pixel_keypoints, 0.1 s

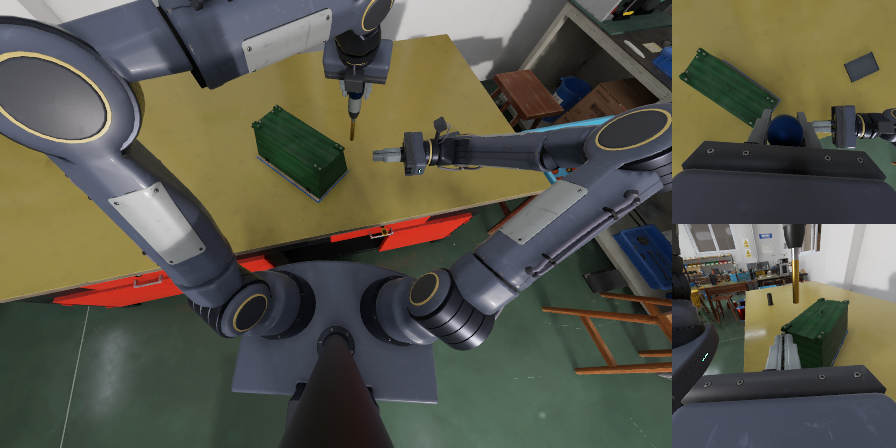R 114 -188 621, -99 1 16, 5 -92 39, 2. L 43 -287 485, 7 -4 100, 99 15 -6, 36. Base. Camera 1469, 0 -39 -92

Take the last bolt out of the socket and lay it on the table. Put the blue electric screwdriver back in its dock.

R585393500540400502540395497 L491235542504297533494294529
